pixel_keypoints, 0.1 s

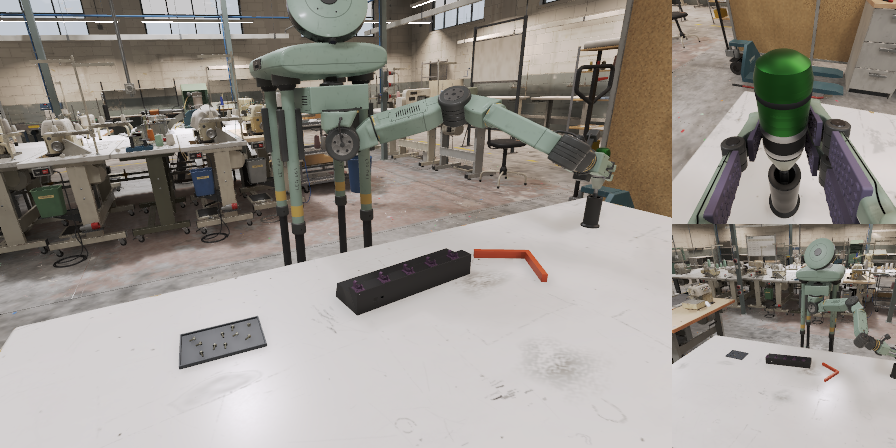R 746 -150 1070, 76 9 65, 62 24 -75, 37. Base. Camera 429, -6 -94 -34

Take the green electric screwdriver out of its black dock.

R749386487755399483771402494
